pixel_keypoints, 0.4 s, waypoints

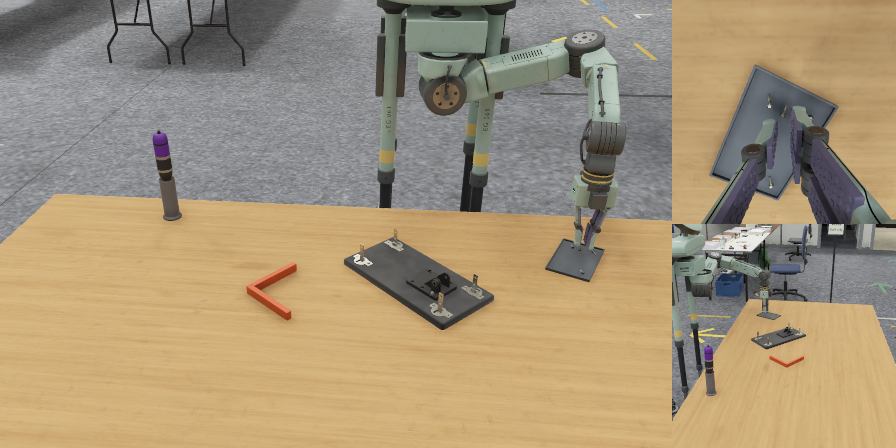R 568 33 1434, 1 87 50, 99 5 -10, 12. Base. Camera 788, -1 -87 -50

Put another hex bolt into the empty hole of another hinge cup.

R752463508735530509749532507 B500500500
